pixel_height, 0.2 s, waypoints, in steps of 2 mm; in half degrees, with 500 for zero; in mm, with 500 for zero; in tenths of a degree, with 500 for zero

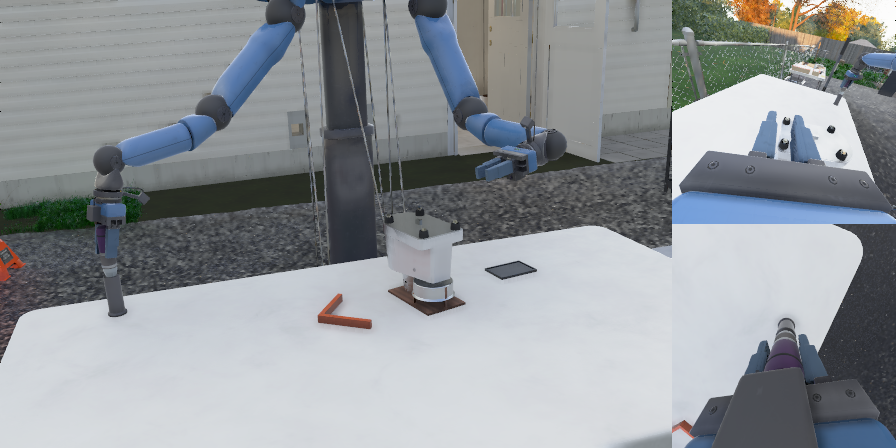R -601 550 1594, -15 98 -15, -70 0 72, 41. L 329 403 1574, -84 15 -52, -53 0 85, 23. Base. Camera 1480, -2 31 95, 100 6 0

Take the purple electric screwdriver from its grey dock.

R105250465500500500460 B500500500
